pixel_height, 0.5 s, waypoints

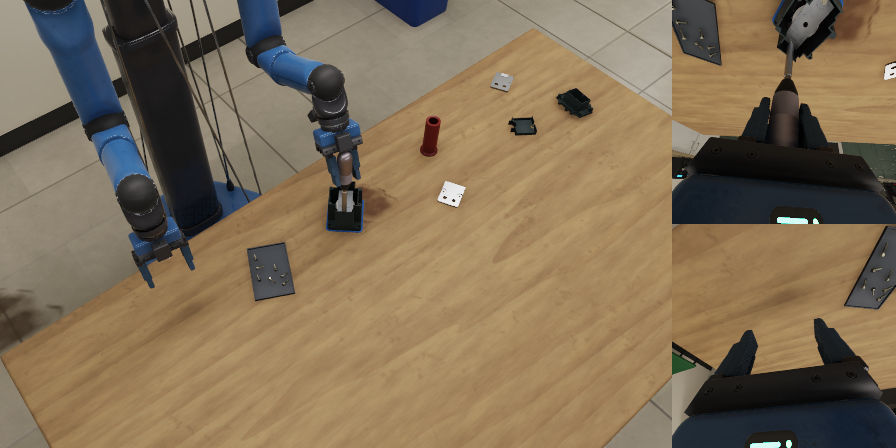R -363 1202 738, 10 98 -18, 87 0 49, 80. L 16 1152 959, 19 89 -42, 91 0 41, 39. Base. Camera 1359, -1 81 58, 100 1 0

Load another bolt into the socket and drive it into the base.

R169270157 L345178197500500500462
